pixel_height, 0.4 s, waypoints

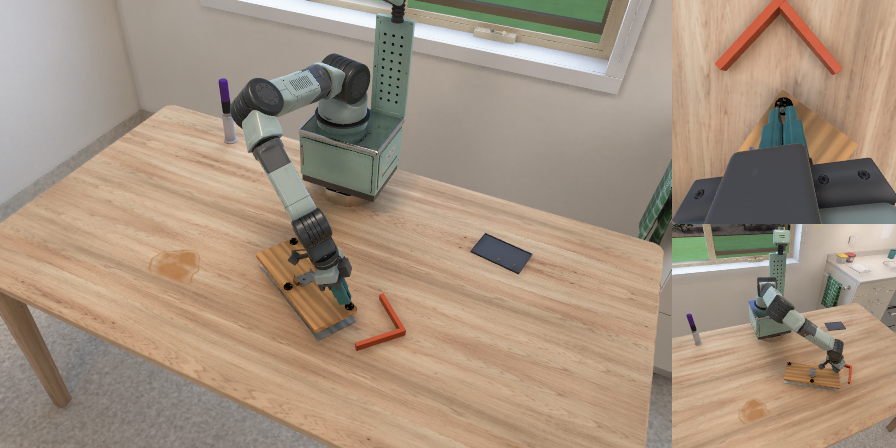R 32 1076 953, 34 94 -8, -19 -1 -98, 6. Camera 1160, 1 66 75, 100 -1 0

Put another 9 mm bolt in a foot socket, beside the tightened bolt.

R343297082500500500497
